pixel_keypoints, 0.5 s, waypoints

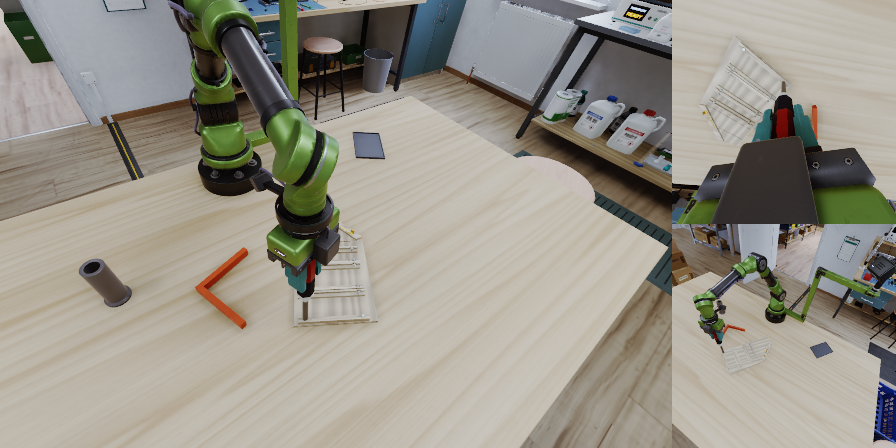R -48 77 472, -7 66 74, -55 59 -58, 28. Camera 584, 8 -66 -74

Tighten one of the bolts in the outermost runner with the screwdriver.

R468499508472568489463581524
